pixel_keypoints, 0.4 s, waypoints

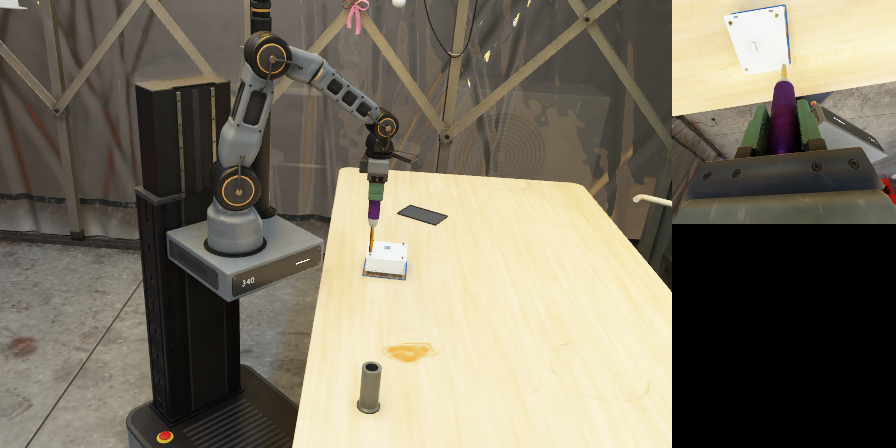R 105 -82 1669, -5 91 42, -7 41 -91, 32. Base. Camera 1613, 5 -91 -41

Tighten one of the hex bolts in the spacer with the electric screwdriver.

R542390501539452493538456510 B500500500
